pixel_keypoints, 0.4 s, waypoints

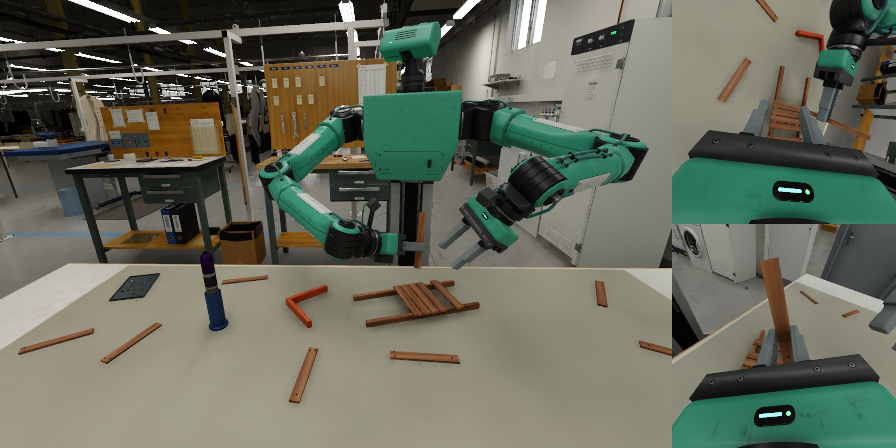R 204 59 822, 91 11 39, 40 -5 -92, 19. L 244 62 690, -57 67 48, -23 -69 69, 46. Base. Camera 515, -4 -94 -33

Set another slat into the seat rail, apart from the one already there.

R544519491572552496577548524 L634508496598563499610593482 B500500500
